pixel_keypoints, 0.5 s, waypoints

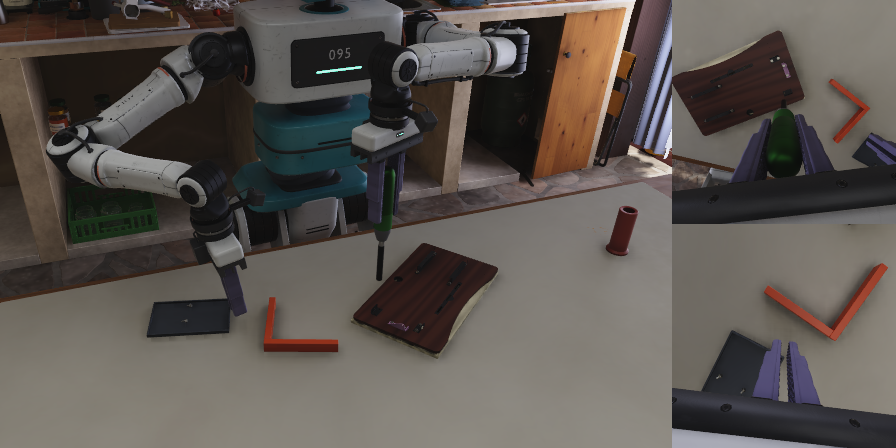R -179 147 1137, 13 82 56, 44 46 -77, 9. L 82 -23 1094, -2 86 52, -71 35 -61, 32. Base. Camera 774, 2 -85 -52

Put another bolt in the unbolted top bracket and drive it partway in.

R346532529344608519349623516 L550384500542482509550475491 B500500500
